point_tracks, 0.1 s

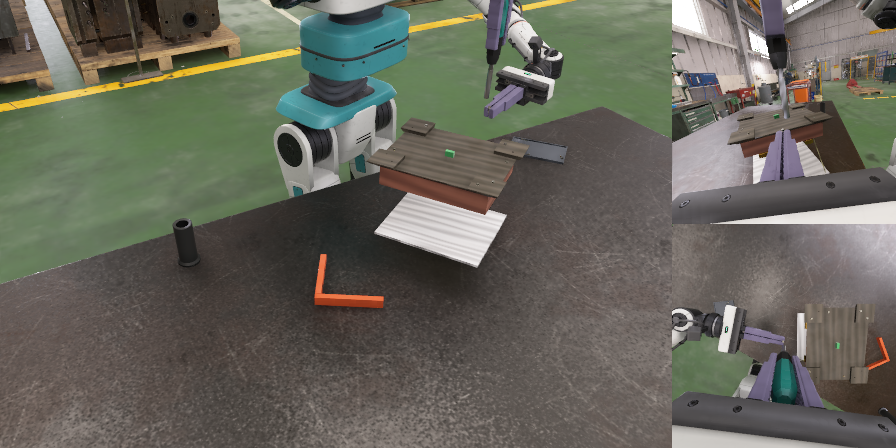R 337 -385 1242, 2 82 58, -62 46 -63, 27. L 353 -257 1341, -69 53 -49, -72 -41 56, 2. Base. Camera 802, 0 -81 -59
0: (503.3, -20.2, 1.172)
1: (500.0, 37.0, 1.257)
2: (490.0, 42.9, 1.227)
10: (518.5, 87.7, 1.400)
11: (486.1, 108.4, 1.347)
12: (494.3, 111.3, 1.335)
base: (0.000, 0.000, 0.000)

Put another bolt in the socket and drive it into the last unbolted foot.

0: (506.1, -18.8, 1.175)
1: (500.0, 40.0, 1.250)
2: (495.1, 42.4, 1.238)
10: (518.6, 87.6, 1.399)
11: (486.5, 108.4, 1.346)
12: (494.1, 111.1, 1.335)
